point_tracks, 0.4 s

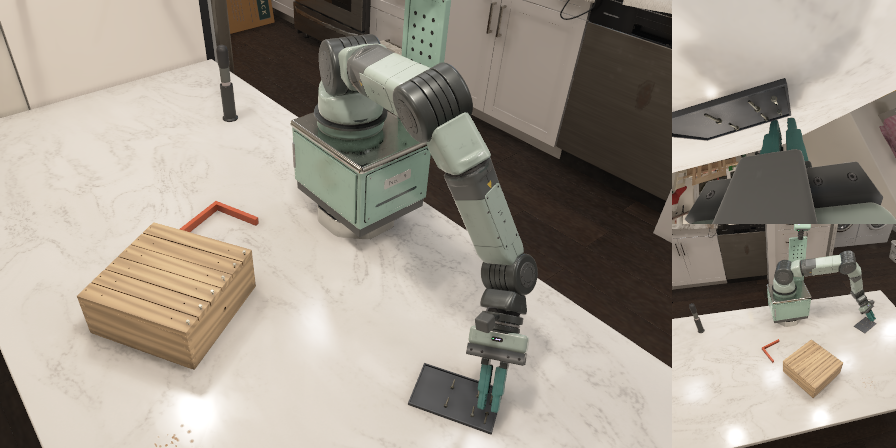R 259 303 1028, -19 98 -12, 92 13 -38, 11. Camera 913, 0 -78 -62
0: (499.0, 331.2, 1.043)
1: (478.8, 399.7, 1.034)
2: (497.5, 404.1, 1.022)

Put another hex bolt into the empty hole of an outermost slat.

0: (497.5, 334.7, 1.047)
1: (477.5, 403.0, 1.039)
2: (496.0, 407.4, 1.027)
